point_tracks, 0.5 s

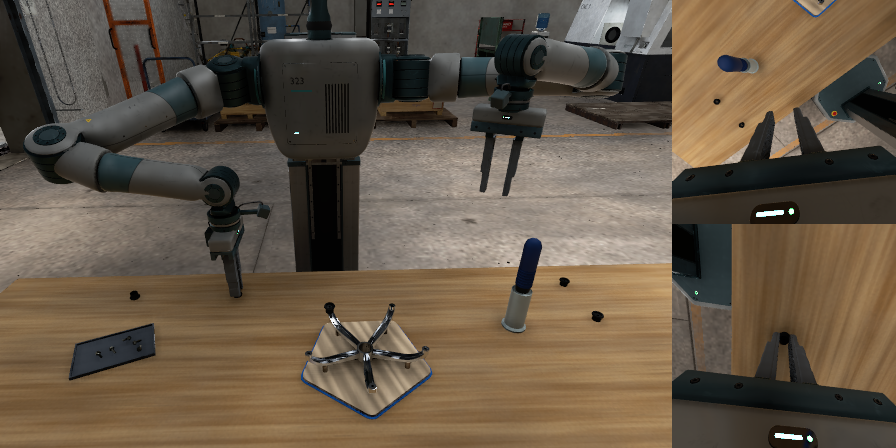R -236 151 937, 2 89 46, 2 46 -89, 16. L 338 -78 842, 1 89 46, -88 -22 43, 34. Camera 586, -1 -89 -46
0: (228.0, 243.2, 0.882)
1: (236.7, 282.3, 0.953)
2: (233.6, 291.6, 0.921)
10: (504.8, 130.2, 0.786)
11: (480.8, 184.1, 0.853)
12: (507.5, 188.6, 0.830)

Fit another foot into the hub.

0: (222.6, 220.8, 0.844)
1: (238.8, 264.0, 0.911)
2: (238.0, 270.3, 0.887)
10: (473.9, 140.0, 0.776)
11: (440.8, 191.8, 0.832)
12: (466.2, 198.4, 0.828)
